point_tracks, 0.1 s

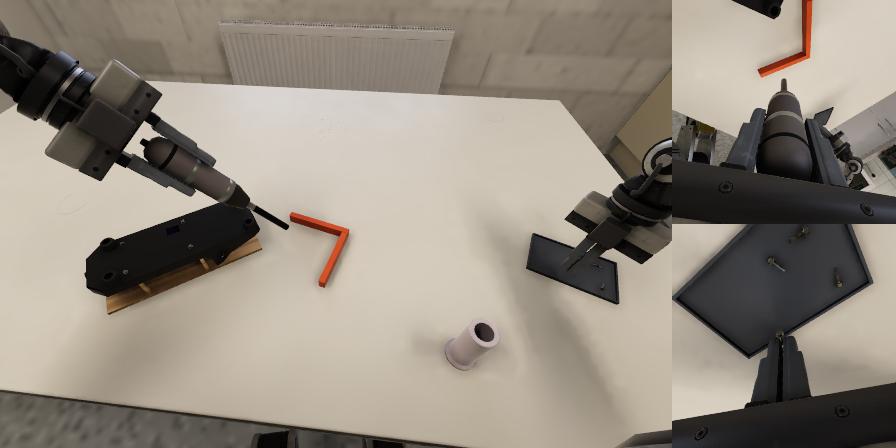R 415 73 510, -17 74 65, 60 60 -52, 2. L -178 -65 365, 62 44 65, 56 -83 2, 35. Base. Head -6 50. Camera 480, 0 -64 -77
0: (627.4, 212.6, 0.432)
1: (564.7, 260.4, 0.516)
2: (577.4, 268.8, 0.504)
10: (80.0, 103.9, 0.287)
11: (206.1, 153.6, 0.365)
12: (181.0, 189.4, 0.364)
base: (0.000, 0.000, 0.000)
head: (-0.104, 0.873)

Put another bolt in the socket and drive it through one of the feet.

0: (612.0, 207.2, 0.425)
1: (548.7, 256.6, 0.507)
2: (560.6, 263.1, 0.500)
10: (78.8, 103.2, 0.286)
11: (203.3, 156.1, 0.364)
12: (182.7, 185.6, 0.363)
